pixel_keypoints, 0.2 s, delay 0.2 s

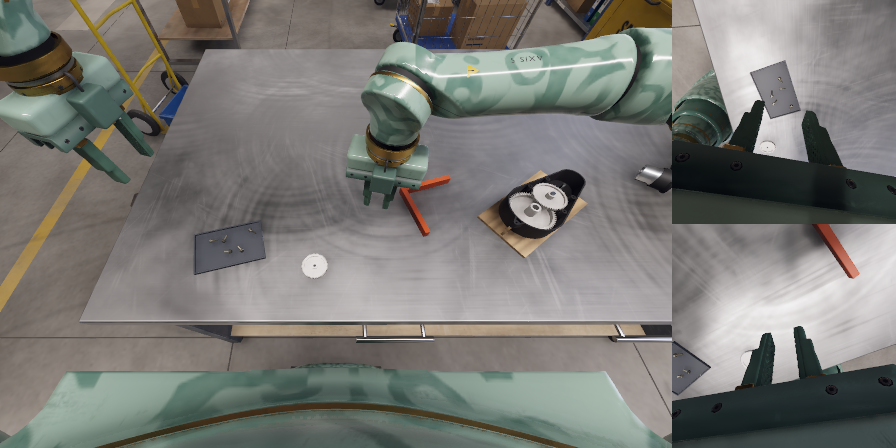R 74 -44 470, 0 49 87, 97 20 -11, 23. L -298 -91 379, 1 50 86, 29 -83 48, 44. Base. Head 0 60. Camera 1284, 0 -50 -87

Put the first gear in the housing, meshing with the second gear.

R523422508508480511529496499 L217284500 B500500500 E499499
